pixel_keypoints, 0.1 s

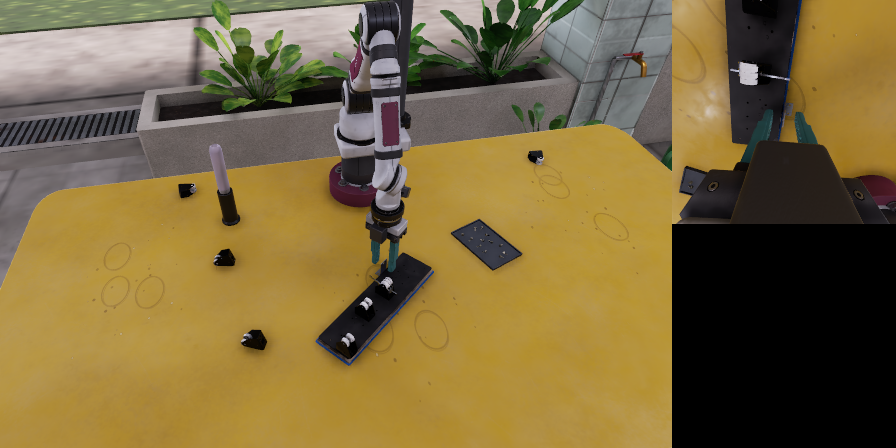R 109 87 1110, 2 73 68, -80 -40 45, 32. Camera 860, -2 -73 -68

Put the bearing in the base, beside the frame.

R549499500556564500537549500
